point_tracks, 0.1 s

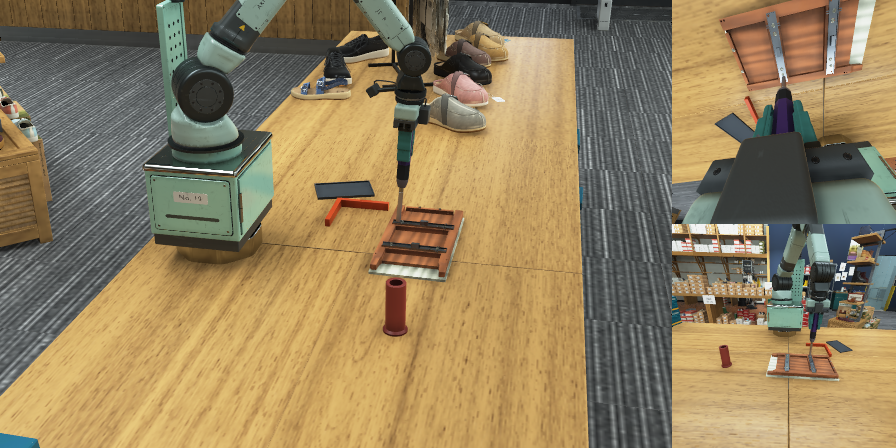R 155 -160 1975, -5 90 44, -25 42 -87, 27. Camera 901, -1 -90 -43
0: (408.6, 101.2, 1.922)
1: (405.9, 148.5, 1.996)
2: (402.1, 155.8, 1.955)

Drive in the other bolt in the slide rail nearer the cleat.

0: (408.6, 99.3, 1.921)
1: (404.9, 148.8, 1.983)
2: (403.2, 151.9, 1.965)
